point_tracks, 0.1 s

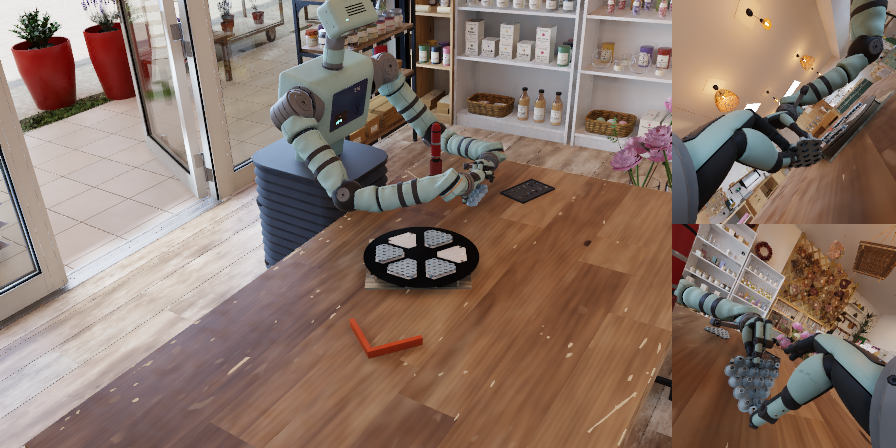R 412 -101 2012, 27 44 86, 72 -68 12, 81, tips 13 -10 103, 18 90 104, 3 89 105. L 419 -113 2065, -24 89 -38, 29 45 85, 0, tips 13 -33 104, 14 -44 105, 5 -37 57. Base. Camera 1007, -7 -87 -48
0: (472.0, 167.7, 1.909)
1: (463.9, 200.0, 2.006)
2: (487.9, 176.8, 2.018)
3: (0.013, -0.010, 0.103)
4: (0.018, 0.090, 0.104)
5: (0.003, 0.089, 0.105)
10: (481.1, 151.4, 2.111)
11: (475.0, 187.0, 2.074)
12: (474.2, 183.7, 2.057)
13: (0.013, -0.033, 0.104)
14: (0.014, -0.044, 0.105)
15: (0.005, -0.037, 0.057)
base: (0.000, 0.000, 0.000)

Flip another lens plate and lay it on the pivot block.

0: (472.2, 167.2, 1.907)
1: (464.0, 199.5, 2.004)
2: (488.0, 176.3, 2.016)
3: (0.013, -0.010, 0.104)
10: (481.1, 151.3, 2.111)
11: (475.0, 187.0, 2.074)
12: (474.2, 183.7, 2.057)
13: (0.013, -0.037, 0.103)
14: (0.015, -0.039, 0.104)
